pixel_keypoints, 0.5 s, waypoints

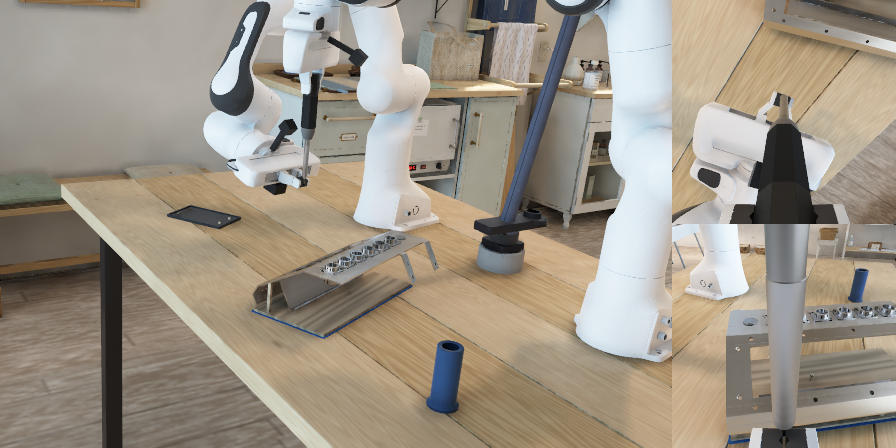R -74 -87 1595, 71 47 -53, -66 18 -73, 2. L -49 -271 1525, -8 94 32, -36 27 -89, 28. Camera 595, 8 -95 -31

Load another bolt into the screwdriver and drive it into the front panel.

R425399500466434499461436501 L479200500471293510478293490
